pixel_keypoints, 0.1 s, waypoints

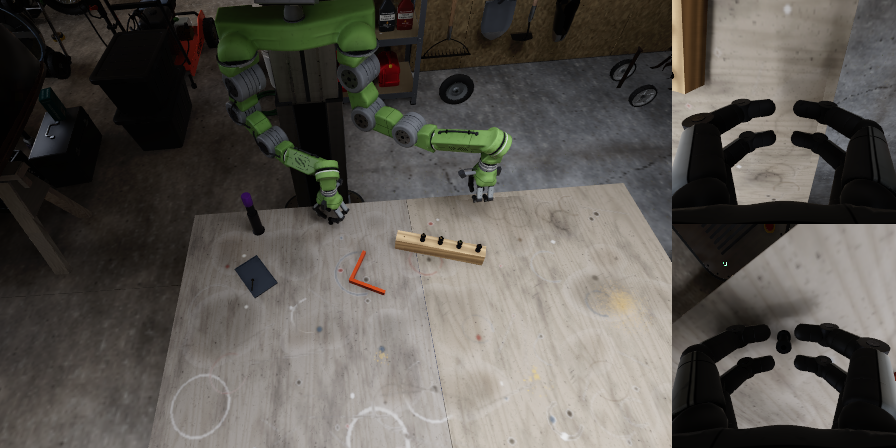R -17 -29 1571, 5 59 81, 88 35 -31, 22, tips 18 -20 130, 18 18 130, -18 18 130, -18 -18 130. L 504 -104 1451, 7 58 81, -5 -81 58, 16, tips 18 16 131, 18 -16 131, -18 -16 131, -18 16 131. Base. Camera 1286, -7 -58 -81

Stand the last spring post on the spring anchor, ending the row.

R494460513490486513501492511t500499501i500503501m500503501r500497501 L647421500638451498641459502t500500500i500500500m500500500r500500500 B500500500
